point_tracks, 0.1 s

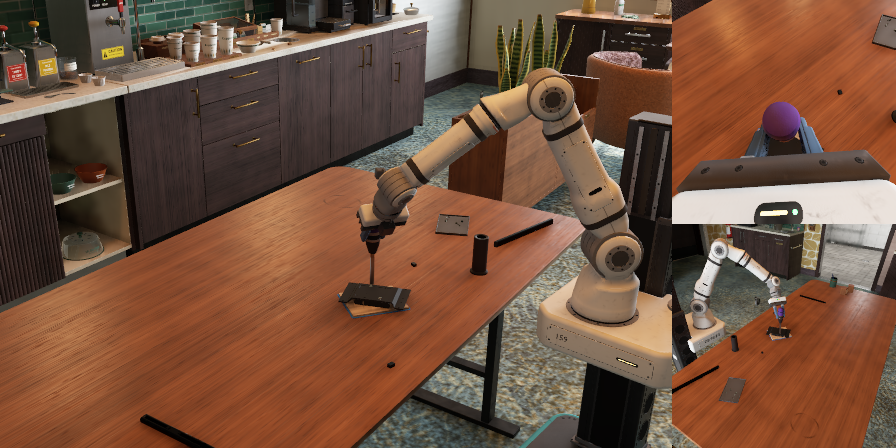R 91 26 1903, -20 49 85, 95 -13 29, 37. Base. Camera 930, 0 -92 -39
0: (384.4, 209.2, 1.801)
1: (361.1, 235.3, 1.894)
2: (382.9, 232.1, 1.911)
base: (0.000, 0.000, 0.000)

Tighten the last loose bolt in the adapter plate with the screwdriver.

0: (384.8, 205.9, 1.795)
1: (368.6, 231.2, 1.894)
2: (376.6, 230.0, 1.900)
